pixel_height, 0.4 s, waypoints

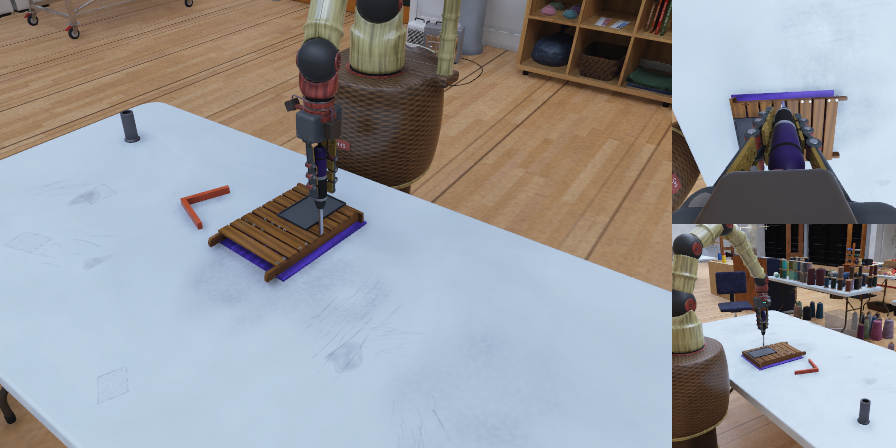R -34 659 1080, 0 100 -3, -66 -2 -76, 29. Base. Camera 828, 0 58 82, 100 0 0

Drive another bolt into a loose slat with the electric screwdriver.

R319187163500500500471
